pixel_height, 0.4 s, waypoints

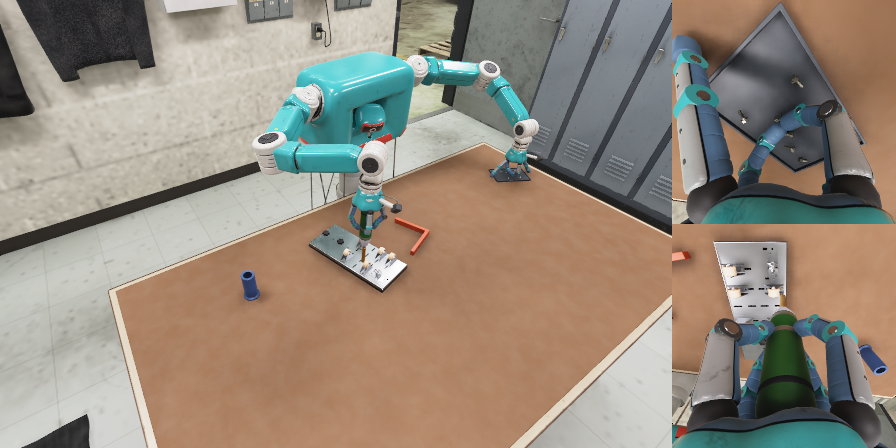R 82 684 801, -4 100 -1, -100 -4 -6, 28, tips 0 -22 122, 22 0 122, 0 20 123, -19 0 122. L 755 892 1388, 0 100 0, 20 0 -98, 0, tips 0 5 110, 89 0 115, 0 -6 111, -87 0 116. Base. Camera 895, 0 65 76, 100 0 0

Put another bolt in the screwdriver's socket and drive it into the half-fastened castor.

R365224212500500500485t500531479i457496462m501458462r541496464 L510169023500500500500t500494496i494500504m500510493r508500504 B500500500
